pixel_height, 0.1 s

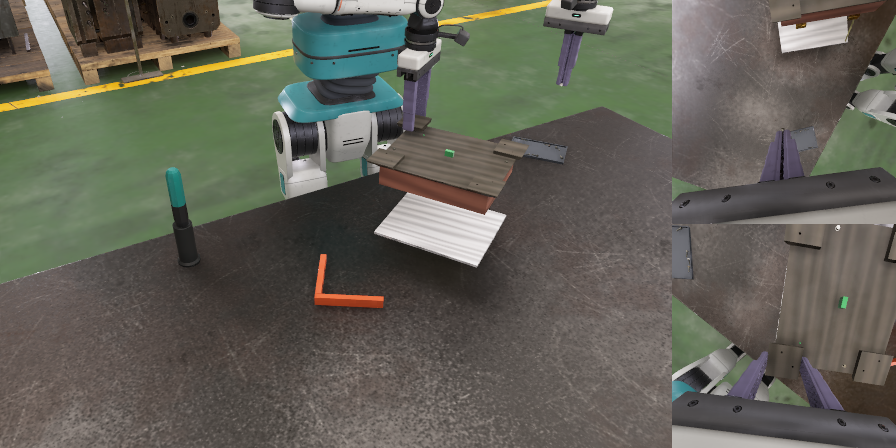R 175 595 1207, 0 100 0, -48 0 -87, 58. L 523 539 1295, 1 100 1, -87 1 49, 2. Base. Camera 802, 0 59 81, 100 0 0

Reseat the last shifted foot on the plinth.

R415119205500500500490 L562078263500500500498 B500500500
